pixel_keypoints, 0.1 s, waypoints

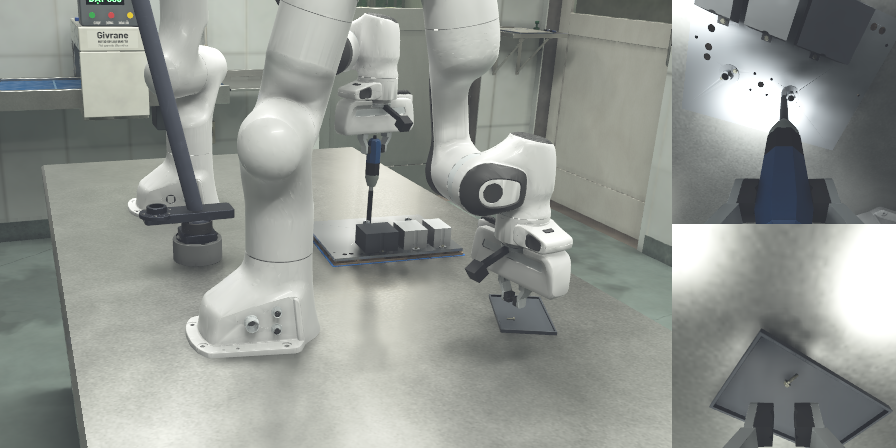R 308 127 1338, -3 95 32, -52 -29 80, 13. L 84 -169 1711, -4 96 27, -80 13 -59, 30. Camera 591, 3 -95 -32

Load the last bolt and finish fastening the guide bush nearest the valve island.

R683510500684610505666604497 L539306501533387506540387496
